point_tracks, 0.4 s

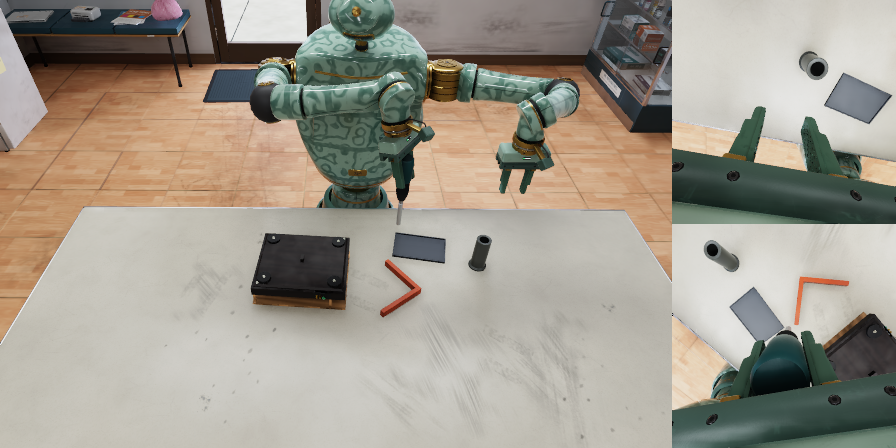R 165 -109 1139, 20 81 55, -57 55 -60, 37. L 445 -91 1204, 0 73 68, -100 -1 1, 40. Base. Camera 991, 0 -74 -68
0: (397.5, 131.2, 1.073)
1: (409.8, 171.4, 1.157)
2: (398.2, 183.4, 1.122)
10: (524.7, 146.6, 1.123)
11: (500.0, 186.8, 1.204)
12: (523.9, 186.9, 1.204)
base: (0.000, 0.000, 0.000)

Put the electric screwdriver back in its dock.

0: (397.6, 130.6, 1.073)
1: (409.0, 171.9, 1.153)
2: (399.3, 181.8, 1.125)
10: (524.8, 146.5, 1.123)
11: (500.1, 186.6, 1.205)
12: (524.0, 186.8, 1.204)
base: (-0.002, 0.080, 0.001)
